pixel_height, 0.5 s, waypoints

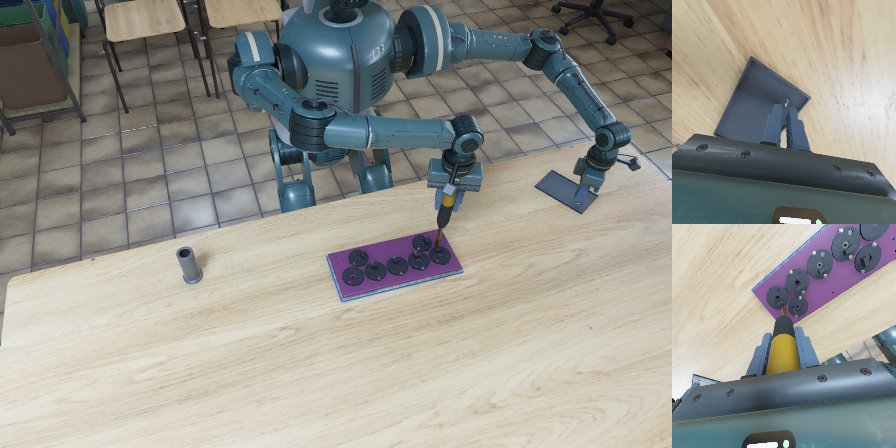R 261 849 768, 1 100 1, -99 1 12, 30. L 677 997 939, 0 100 0, -41 0 -91, 9. Base. Camera 1031, 1 77 64, 100 -1 0

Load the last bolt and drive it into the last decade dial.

R445206177500500500470 L576199018500500500501 B500500500
